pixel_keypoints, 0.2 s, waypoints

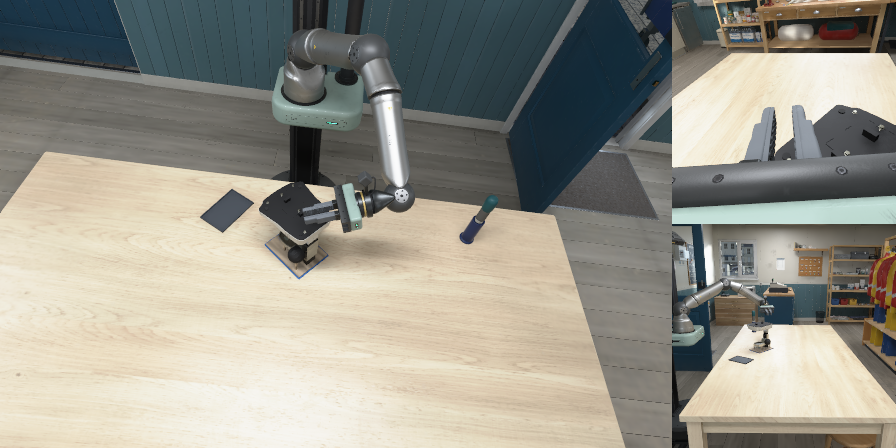R -66 -20 922, -98 20 -2, -18 -82 55, 15. Base. Camera 1788, 9 -57 -82

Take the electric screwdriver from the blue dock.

R520471500473495500471477500 B500500500
